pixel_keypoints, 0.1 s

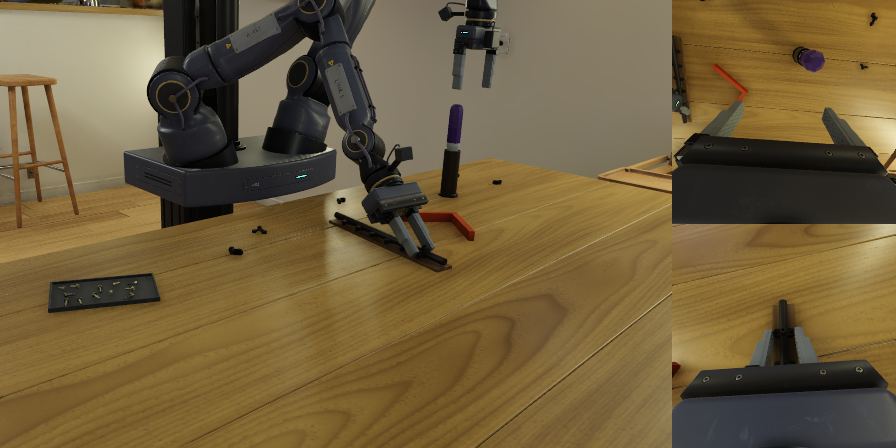R 148 41 1141, 43 83 -35, -79 16 -59, 29. L 304 -313 1436, -6 95 30, 69 -18 70, 110. Base. Camera 397, 5 -95 -30

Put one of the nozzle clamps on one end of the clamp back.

R551448500595526504569536496 L642211510646293501626295519 B500500500
